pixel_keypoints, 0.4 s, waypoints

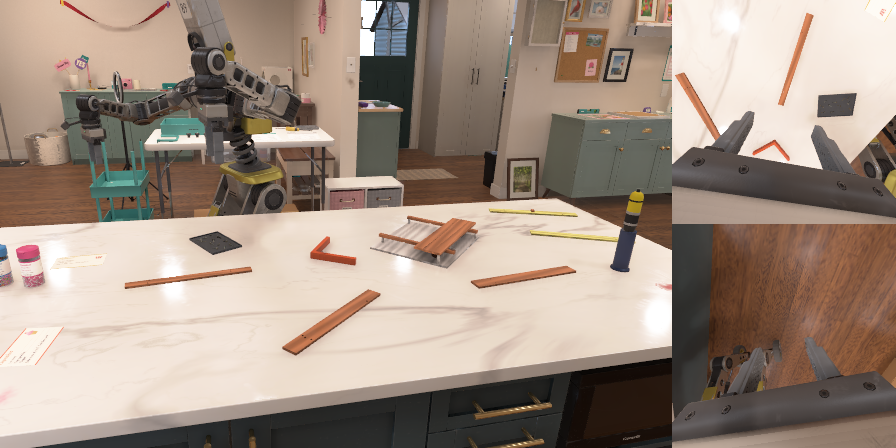R -909 -244 1841, -2 94 34, -67 -26 69, 57. L -286 -164 1149, -2 94 34, -42 -31 85, 80. Base. Camera 559, 2 -94 -34

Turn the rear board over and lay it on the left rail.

R260353519269402518263397519 L355318496357389498361402495 B500500502
